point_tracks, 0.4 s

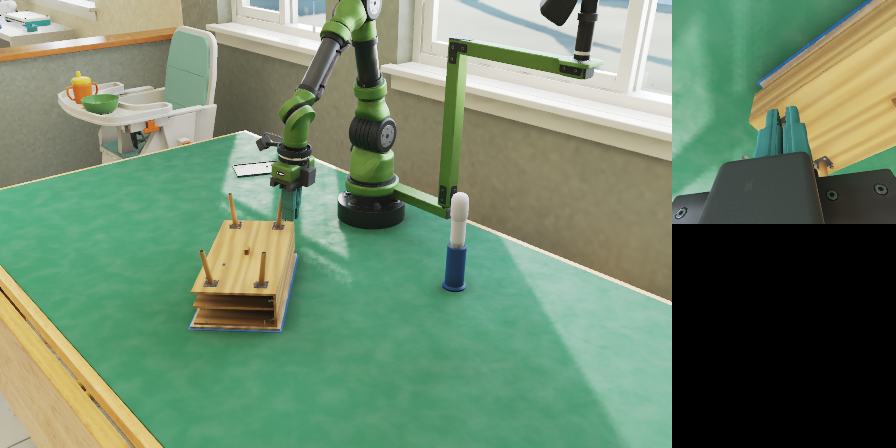R -97 -23 1459, -9 88 46, -49 36 -79, 6. Camera 717, 0 -91 -42
0: (292.7, 159.8, 1.403)
1: (292.5, 210.1, 1.469)
2: (285.9, 214.4, 1.448)

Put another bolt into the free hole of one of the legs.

0: (288.5, 164.1, 1.413)
1: (288.0, 214.4, 1.476)
2: (283.0, 217.8, 1.460)
